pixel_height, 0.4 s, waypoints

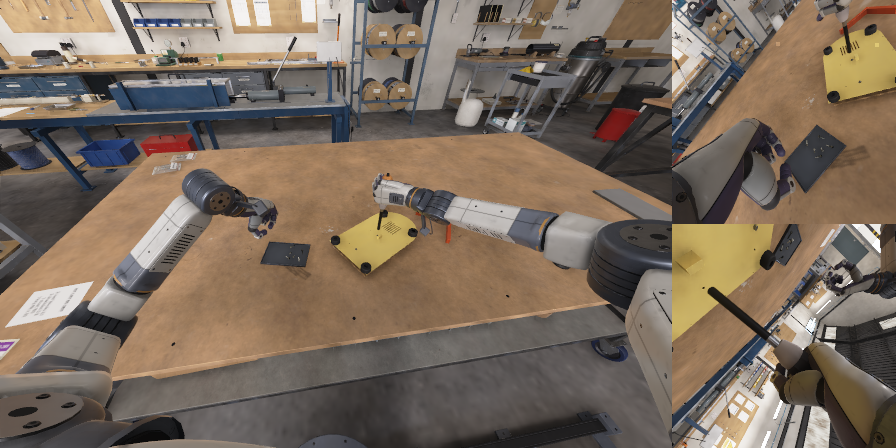R 138 381 624, -15 4 99, -98 11 -15, 0, tips 35 64 103, 20 38 68, 5 37 68, -9 32 64, -21 31 61. L -194 440 457, 0 100 0, -37 0 -93, 3, tips 17 -33 106, 18 -60 108, 6 -43 74, -10 -41 66, -21 -39 60. Base. Head 12 42. Camera 583, 0 67 74, 100 0 0

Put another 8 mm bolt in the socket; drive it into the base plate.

R379178216499501500500t499501499i501509490m500509490r499510488l500509484 L266231143t500500500i500499500m500500500r500500500l500500499 B500500500 E500500
